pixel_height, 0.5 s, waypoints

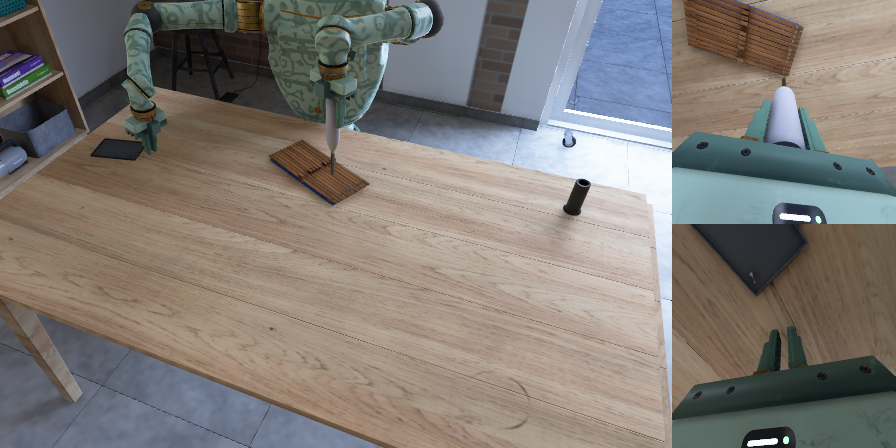R -558 897 1298, -10 99 5, 60 2 80, 11. L -4 675 1107, 0 100 0, 72 0 -69, 36. Base. Camera 948, 0 68 73, 100 -1 0

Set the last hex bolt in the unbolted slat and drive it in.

R128147044492539490501 L332118275500500500490 B500500500
